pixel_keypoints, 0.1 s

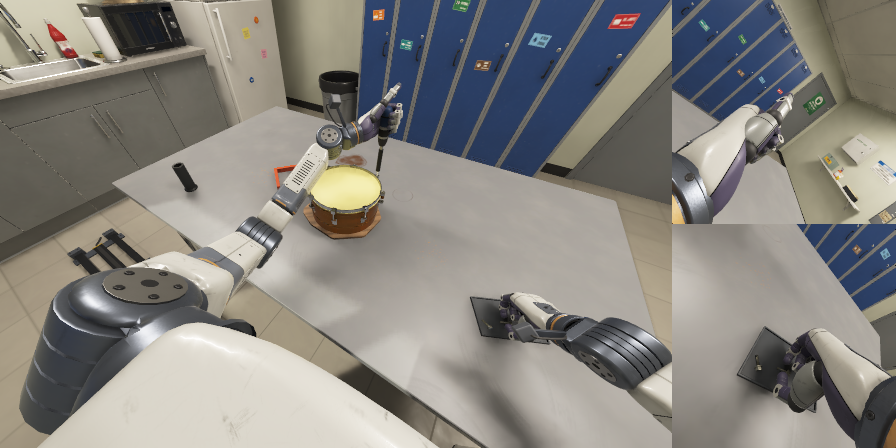R 403 236 534, 0 68 74, 16 -73 67, 5, tips 17 33 107, 18 62 108, 6 43 74, -10 40 66, -21 39 60. L 194 -284 588, 95 14 -28, -28 81 -51, 0, tips 66 -95 80, 21 -39 72, 5 -38 70, -11 -35 68, -28 -39 70. Base. Head 32 48. Camera 564, 0 -67 -74

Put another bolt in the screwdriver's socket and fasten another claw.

R700614499668652504666640495t500501499i500500500m500500500r500500500l500500500 L527337499571340499572334499t498499500i500499497m500498496r500498496l500499499 B500500500
